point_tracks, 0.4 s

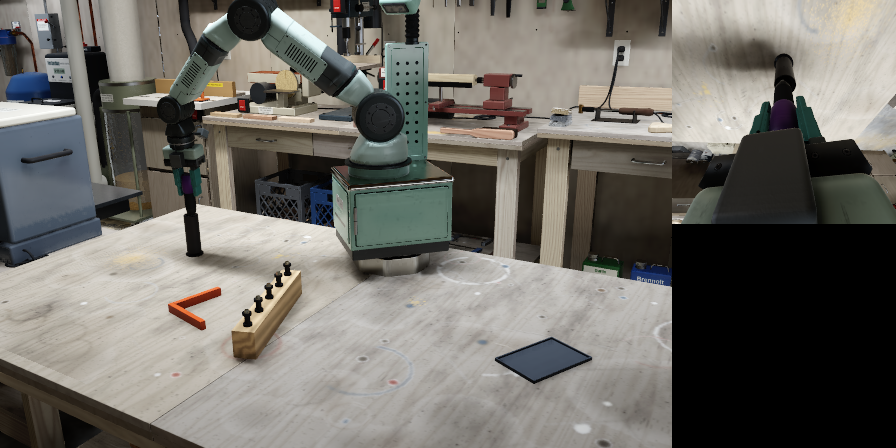R -388 -90 1767, 7 91 40, -96 -6 29, 35. Camera 627, -3 -95 -31
0: (181.5, 145.8, 1.719)
1: (197.9, 189.7, 1.759)
2: (179.5, 188.8, 1.775)

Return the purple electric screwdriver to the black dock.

0: (182.1, 149.2, 1.723)
1: (192.5, 192.6, 1.768)
2: (185.8, 192.3, 1.773)
